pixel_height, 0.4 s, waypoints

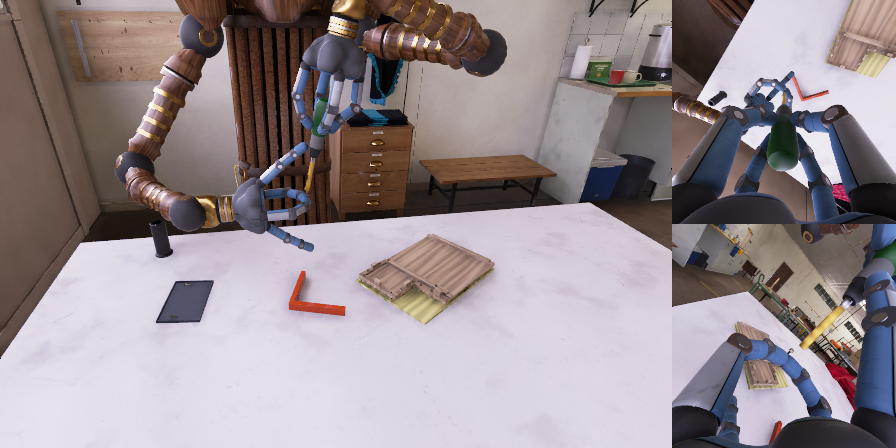R -59 419 881, 98 -4 19, 19 0 -98, 0, tips 0 -7 163, 133 0 168, 0 7 162, -133 0 168. L -30 232 878, -23 97 -4, 95 23 22, 30, tips 0 25 178, 26 0 178, 0 -24 178, -23 0 178. Base. Camera 629, 1 48 88, 100 -1 0

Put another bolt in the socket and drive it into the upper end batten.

R308199211t500501499i499500501m500497498r500500500 L320122399500500500485t504473483i456507468m499540472r527494484 B500500500
